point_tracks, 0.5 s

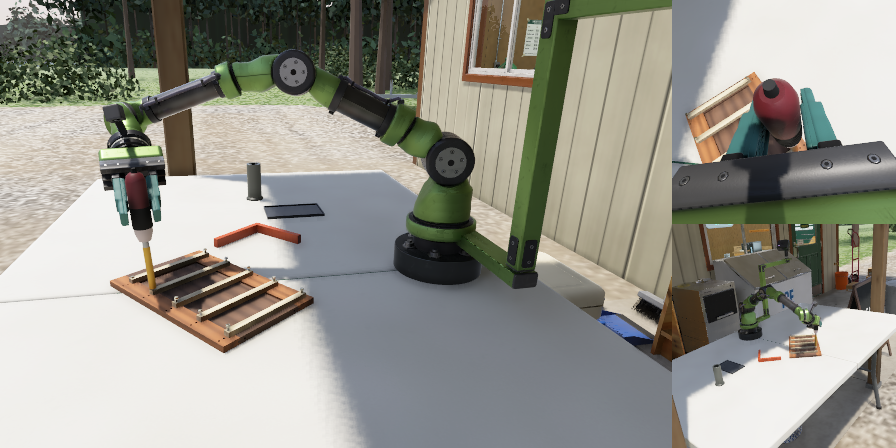R -298 -18 718, 34 77 -54, -91 13 -39, 35. Camera 382, 2 -94 -33
0: (130.7, 156.9, 0.783)
1: (158.4, 209.2, 0.729)
2: (119.7, 213.6, 0.707)

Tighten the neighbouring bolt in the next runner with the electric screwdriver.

0: (131.1, 159.3, 0.784)
1: (155.2, 212.2, 0.728)
2: (123.6, 215.7, 0.710)
